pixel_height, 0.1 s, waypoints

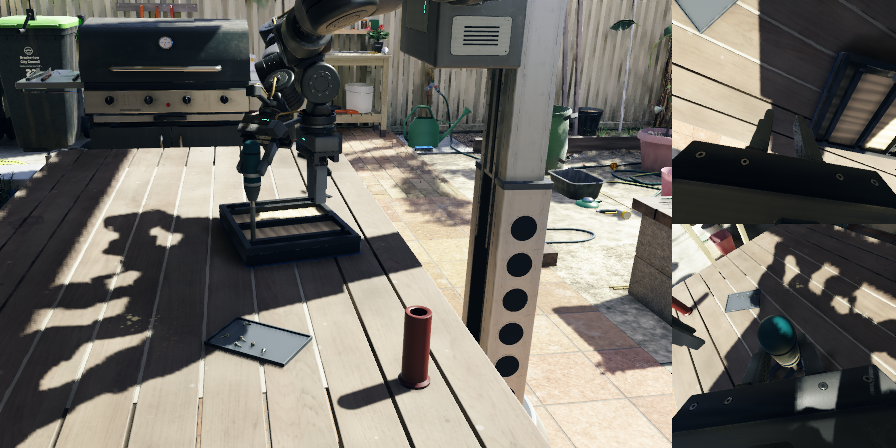R -165 344 1274, -27 63 -73, -94 -1 34, 36. L -31 362 1160, 0 100 0, -35 0 94, 28. Base. Camera 543, 1 34 94, 100 -2 0

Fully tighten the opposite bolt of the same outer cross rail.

R251168197499500501464 L316193181500501501500 B500500500
